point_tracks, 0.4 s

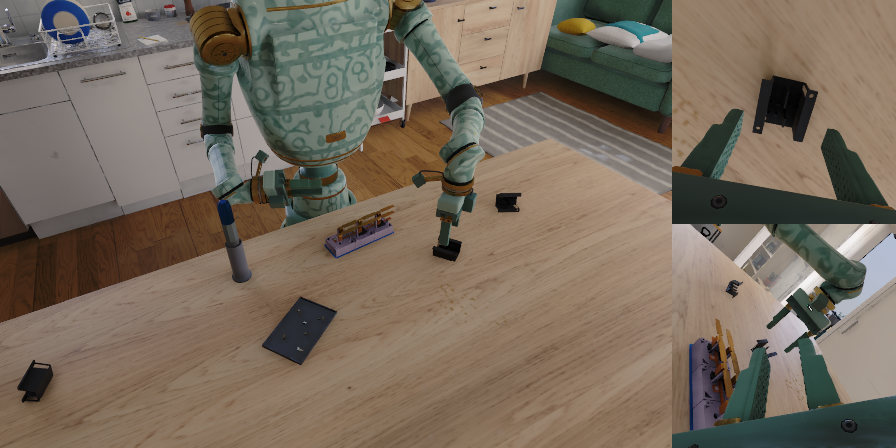R -46 -89 1056, 100 -4 -2, -3 -36 -93, 26. L 271 15 1043, 4 78 63, 49 -57 66, 68. Base. Camera 1517, -5 -78 -63
0: (266.4, 188.5, 1.059)
1: (316.6, 190.4, 1.078)
2: (315.2, 182.1, 1.035)
10: (455.1, 187.9, 0.967)
11: (454.2, 219.2, 1.072)
12: (442.5, 240.4, 1.014)
base: (0.000, 0.000, 0.000)

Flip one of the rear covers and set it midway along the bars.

0: (266.4, 188.6, 1.058)
1: (316.6, 190.4, 1.078)
2: (315.1, 182.1, 1.035)
10: (452.4, 200.8, 0.991)
11: (452.2, 230.4, 1.095)
12: (440.6, 251.7, 1.036)
